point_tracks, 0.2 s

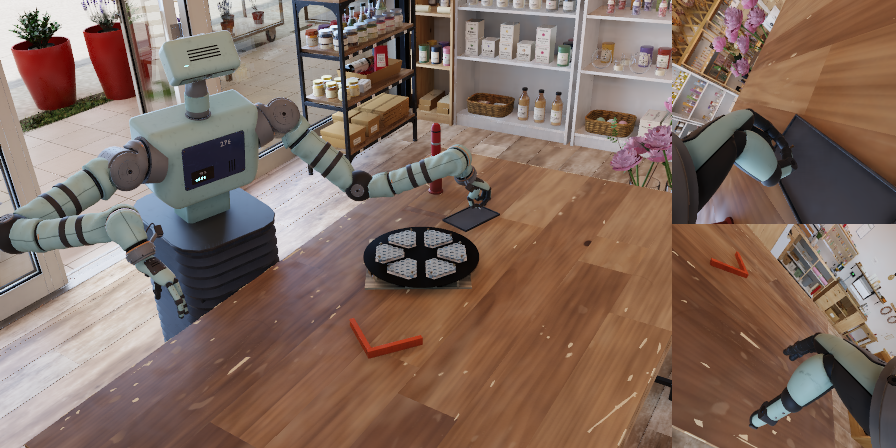R -365 176 1519, 7 88 48, 74 27 -62, 81, tips 13 -11 103, 18 87 105, 3 89 105. L 426 -48 2067, -2 85 53, -88 24 -41, 0, tips 15 -34 90, 16 -45 91, 6 -37 56. Base. Camera 1007, -7 -87 -48
0: (158.9, 256.2, 1.462)
1: (156.5, 294.9, 1.551)
2: (183.3, 310.5, 1.488)
3: (0.013, -0.011, 0.103)
4: (0.018, 0.087, 0.105)
5: (0.003, 0.089, 0.105)
10: (482.1, 171.6, 2.003)
11: (474.3, 207.9, 2.062)
12: (479.6, 206.3, 2.071)
13: (0.015, -0.034, 0.090)
14: (0.016, -0.045, 0.091)
15: (0.006, -0.037, 0.056)
base: (0.000, 0.000, 0.000)

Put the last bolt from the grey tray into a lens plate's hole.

0: (158.8, 256.3, 1.462)
1: (156.4, 294.9, 1.550)
2: (183.2, 310.6, 1.488)
4: (0.018, 0.089, 0.104)
10: (483.8, 171.5, 1.997)
11: (474.3, 206.7, 2.061)
12: (479.9, 205.4, 2.069)
13: (0.015, -0.035, 0.089)
14: (0.016, -0.044, 0.090)
15: (0.006, -0.037, 0.057)
